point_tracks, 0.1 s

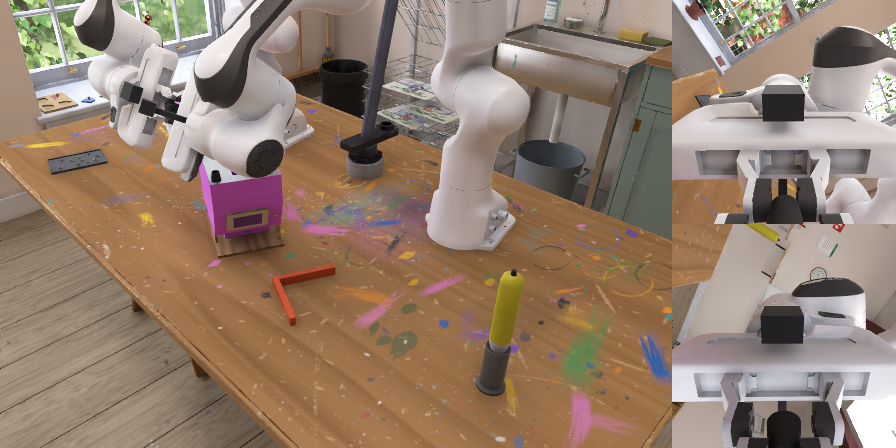R -324 -224 1102, 68 38 -63, 35 -92 -17, 15. L -305 -214 1086, -69 -39 61, 36 -91 -18, 36. Camera 735, 0 -84 -54
0: (136.1, 90.9, 1.177)
1: (162.5, 114.4, 1.105)
2: (168.1, 96.8, 1.099)
10: (208.5, 128.3, 1.012)
11: (177.9, 95.5, 1.081)
12: (168.6, 123.6, 1.091)

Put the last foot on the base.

0: (136.0, 90.9, 1.177)
1: (163.6, 110.6, 1.104)
2: (166.8, 100.7, 1.101)
10: (208.8, 128.2, 1.010)
11: (178.1, 95.3, 1.078)
12: (168.8, 123.5, 1.088)
